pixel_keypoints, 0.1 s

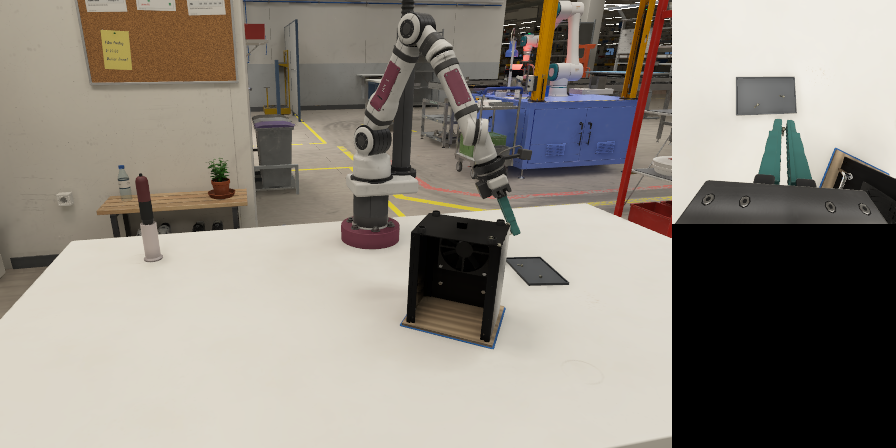R 412 11 1058, 43 87 22, -9 28 -95, 6. Camera 497, -1 -94 -34

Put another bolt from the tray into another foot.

R640424489665490478666493484
